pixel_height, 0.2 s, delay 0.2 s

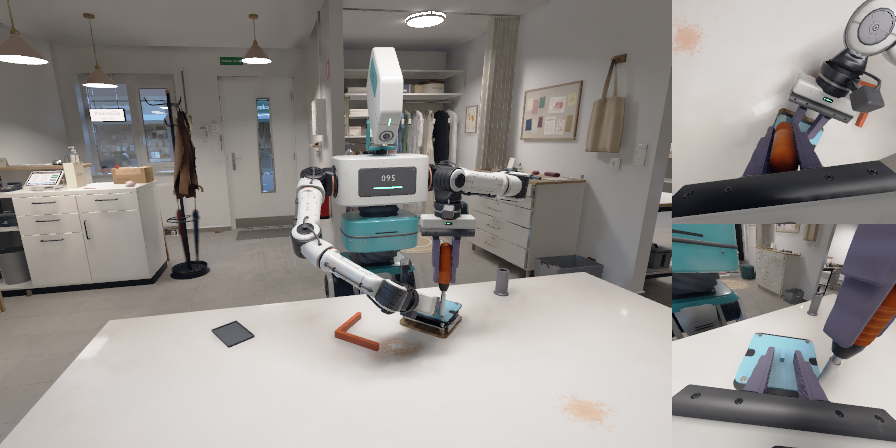R 263 470 943, 55 44 71, 79 0 -61, 35. L 277 363 876, 0 100 0, -99 0 14, 31. Base. Camera 535, -1 24 97, 100 2 0

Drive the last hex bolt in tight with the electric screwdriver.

R429305056499500502500 L444277168500500500490 B500500500
